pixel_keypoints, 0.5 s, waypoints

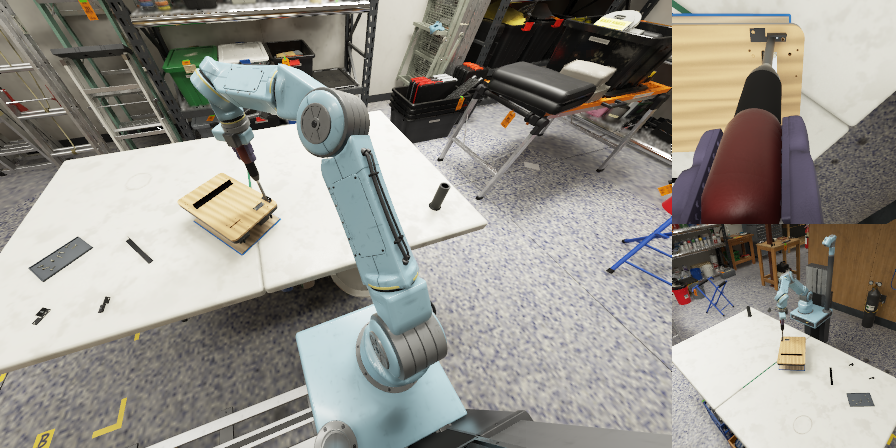R -248 -196 653, 9 60 79, 93 22 -28, 34. Base. Camera 673, 0 -62 -78

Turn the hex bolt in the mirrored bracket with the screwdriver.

R396338500408397498421400502
